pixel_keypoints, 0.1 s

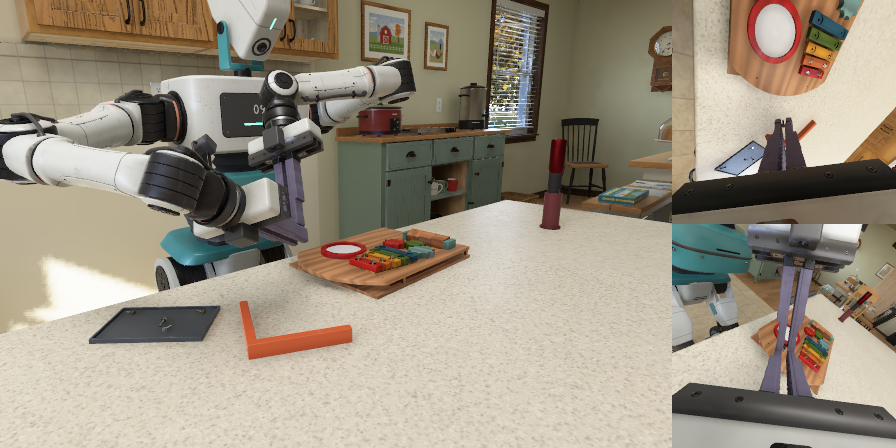R -66 20 706, 47 26 85, 88 -27 -40, 10. L -71 -5 713, 14 93 -33, 88 -27 -39, 6. Base. Camera 283, -2 -97 -25

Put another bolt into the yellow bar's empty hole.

R413486496450520498468512495 L450398501465489499448497502 B500500500
